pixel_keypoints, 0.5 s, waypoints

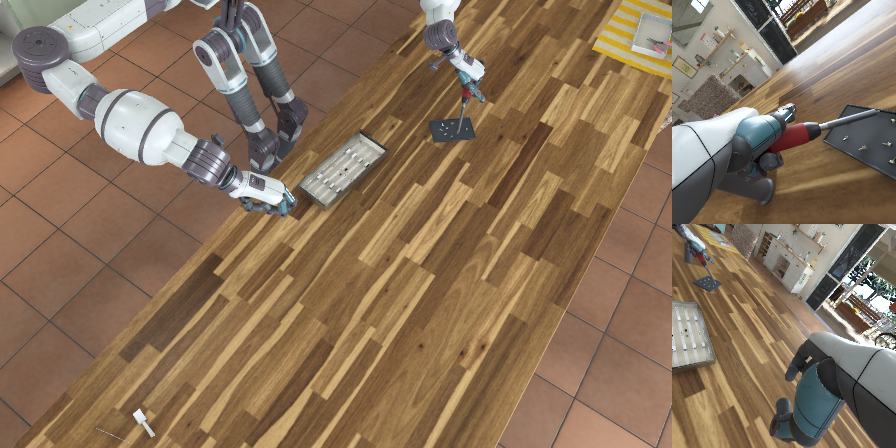R -169 -31 1399, 0 52 86, 100 7 -4, 17, tips 25 32 133, 26 85 135, 9 55 93. L 462 -473 1932, 9 42 90, -95 -22 20, 0, tips 84 -118 98, 32 -40 84, 7 -40 73. Base. Camera 1469, 0 -51 -86

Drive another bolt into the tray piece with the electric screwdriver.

R428440500t500500500i500500500m500499500 L632263428628286437632291436t499500501i500498495m500493497 B500500500
